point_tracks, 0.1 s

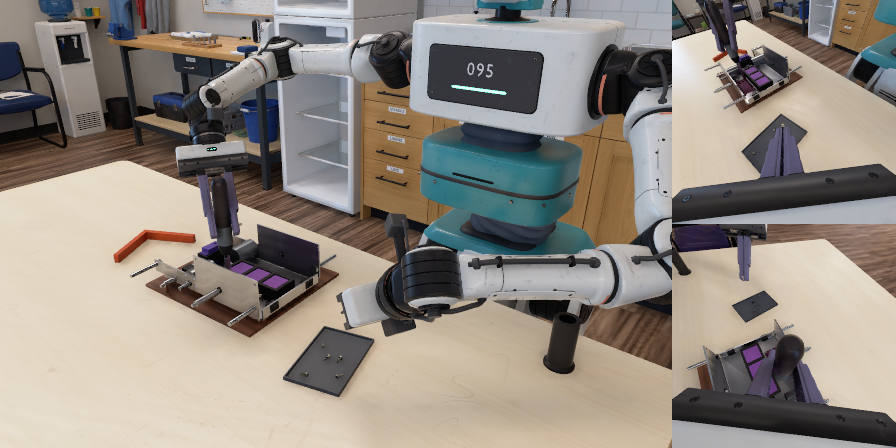R -206 10 1009, 21 95 -23, -95 14 -28, 30. L 31 142 837, -29 32 90, 92 -17 35, 2. Base. Camera 577, -1 -91 -42
0: (213.1, 168.6, 1.037)
1: (237.0, 226.7, 1.016)
2: (210.0, 230.6, 1.002)
10: (384.1, 301.0, 0.728)
11: (361.7, 314.2, 0.841)
12: (348.9, 317.4, 0.833)
base: (0.000, 0.000, 0.000)

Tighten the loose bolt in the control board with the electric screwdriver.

0: (213.5, 171.6, 1.040)
1: (229.3, 230.8, 1.014)
2: (218.4, 232.4, 1.009)
10: (383.6, 301.3, 0.728)
11: (360.9, 314.6, 0.840)
12: (349.0, 317.7, 0.833)
